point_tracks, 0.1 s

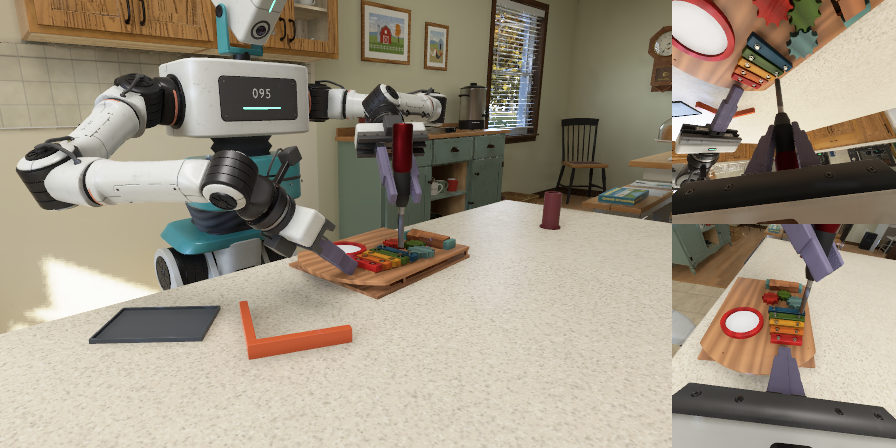R 19 69 716, 60 49 63, 65 17 -74, 0. L 114 -50 715, 8 76 -64, 100 -4 8, 29. Base. Camera 283, -2 -97 -25
0: (299.6, 230.2, 0.640)
1: (342.6, 262.8, 0.723)
2: (350.6, 265.7, 0.708)
10: (391.3, 146.3, 0.792)
11: (417.8, 192.3, 0.717)
12: (388.8, 193.3, 0.713)
base: (0.000, 0.000, 0.000)

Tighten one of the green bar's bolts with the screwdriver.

0: (299.6, 231.6, 0.640)
1: (342.1, 264.3, 0.724)
2: (350.4, 267.4, 0.709)
10: (391.3, 146.0, 0.792)
11: (409.2, 192.3, 0.716)
12: (397.5, 192.7, 0.714)
